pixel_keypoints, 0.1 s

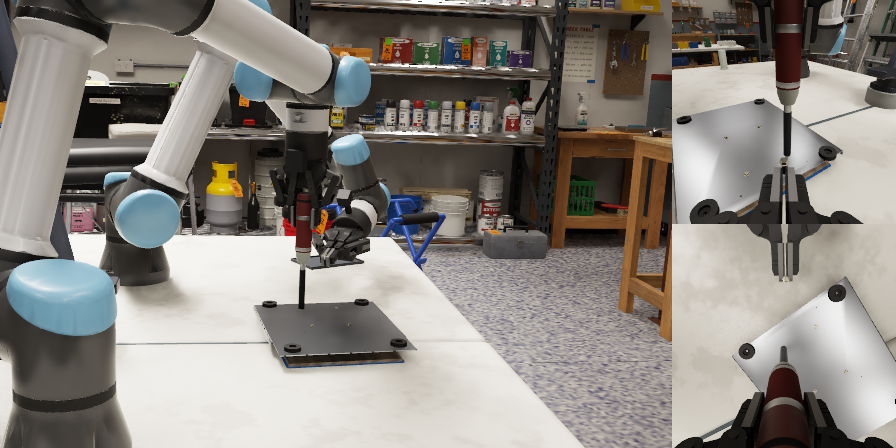R -56 -17 1520, -4 98 19, 93 10 -36, 32. L -12 62 1653, -34 42 -84, -94 -10 33, 2. Camera 485, 4 -98 -19

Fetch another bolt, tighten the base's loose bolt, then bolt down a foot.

R470388500457486499478489502 L513507500488545499497547501
